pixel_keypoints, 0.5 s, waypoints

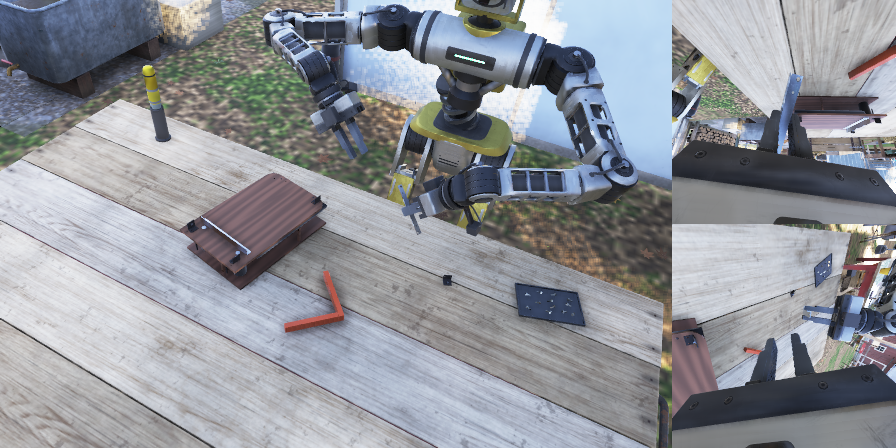R 49 -168 1141, 48 86 16, 76 -31 -56, 21. L 169 -33 1122, -53 21 82, -76 32 -57, 13. Base. Camera 921, 6 -71 -70

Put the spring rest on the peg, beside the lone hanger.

R506355534536417495546401502 L628483491578480484584468476 B500500500
